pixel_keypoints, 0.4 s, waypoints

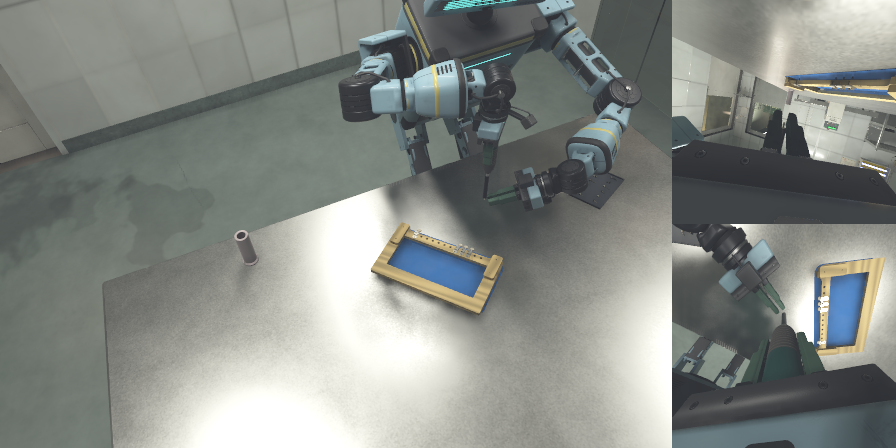R 386 -174 1329, 13 66 74, -40 72 -57, 36. L 430 -68 1452, -90 27 34, -2 76 -65, 8. Base. Camera 1197, -12 -65 -75

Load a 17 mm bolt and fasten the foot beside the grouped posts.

R644387480641438474640446489 L733410495694451510693439516 B500500500
